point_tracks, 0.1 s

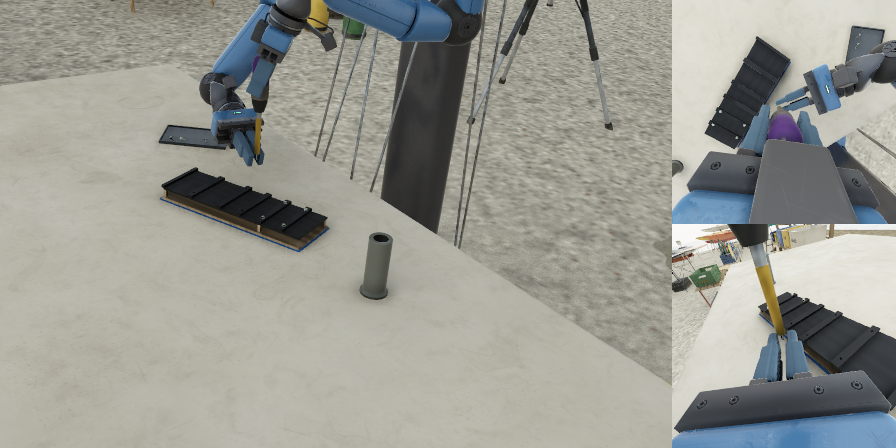R -162 -133 1591, 41 70 -58, -88 15 -45, 12. L -147 -261 1514, -42 78 47, 12 -46 88, 38. Base. Camera 735, 9 -87 -48
0: (232.3, 117.9, 1.661)
1: (260.3, 154.8, 1.598)
2: (245.6, 156.6, 1.584)
10: (282.1, 27.3, 1.458)
11: (260.0, 79.4, 1.539)
12: (253.8, 88.9, 1.489)
base: (0.000, 0.000, 0.000)

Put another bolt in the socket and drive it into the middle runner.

0: (231.6, 116.1, 1.666)
1: (260.7, 152.6, 1.604)
2: (243.6, 154.6, 1.587)
10: (282.2, 26.7, 1.458)
11: (259.5, 79.6, 1.534)
12: (254.4, 87.4, 1.492)
